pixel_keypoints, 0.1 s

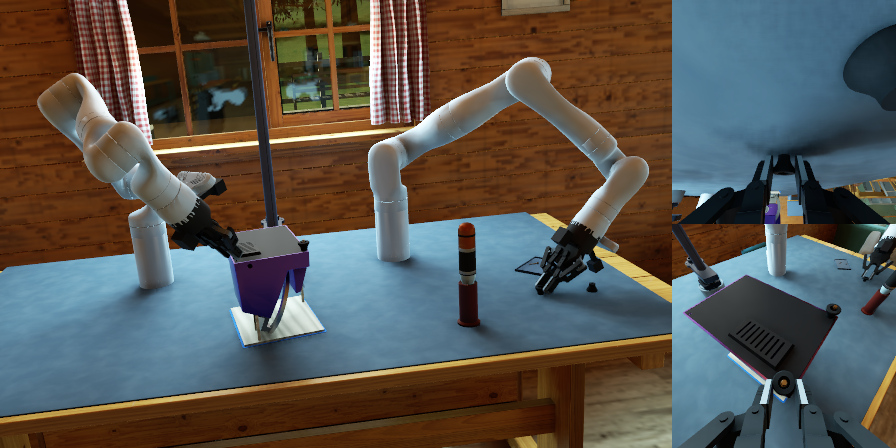R -215 49 1293, 48 54 69, 78 10 -61, 23. L 490 133 1507, -58 81 3, 28 24 -93, 23. Camera 599, -8 -96 -27

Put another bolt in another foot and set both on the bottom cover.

R353490501388538496395540506 L740522500712587507707582493
